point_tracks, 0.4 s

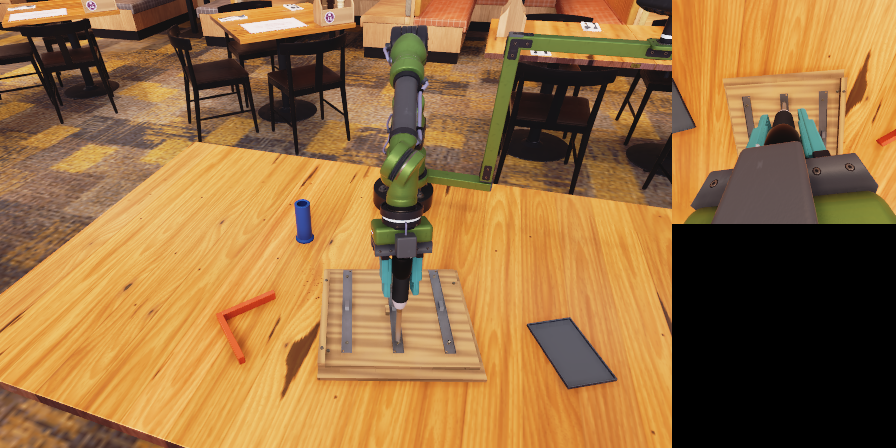R 112 110 765, 4 93 38, -100 6 -5, 39. Camera 720, -2 -80 -60
0: (400.3, 222.2, 0.720)
1: (415.8, 284.4, 0.767)
2: (382.5, 286.9, 0.764)

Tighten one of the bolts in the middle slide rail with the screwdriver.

0: (399.0, 221.4, 0.719)
1: (411.8, 284.0, 0.766)
2: (383.9, 286.1, 0.763)
